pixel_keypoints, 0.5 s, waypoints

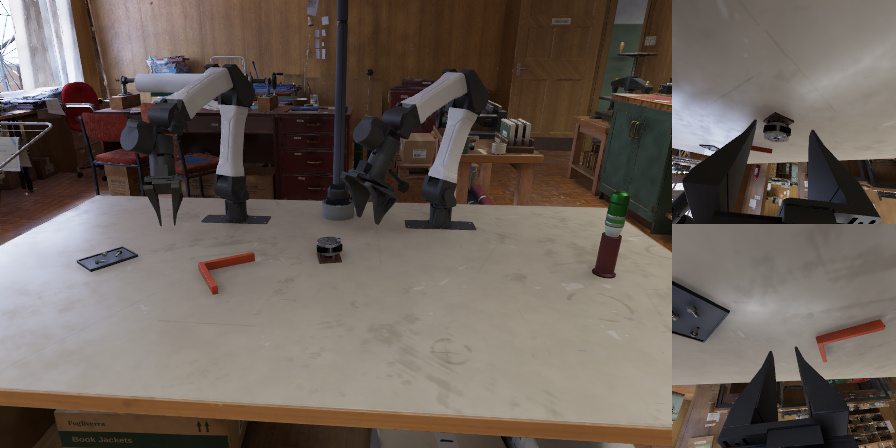R -406 -7 1136, 12 98 -15, 96 -7 26, 28. L 84 -19 1188, -42 91 -1, 59 26 -77, 68. Camera 476, 0 -94 -35

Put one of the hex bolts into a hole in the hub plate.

R294448535271513524292515508 L552423500544495497520480502
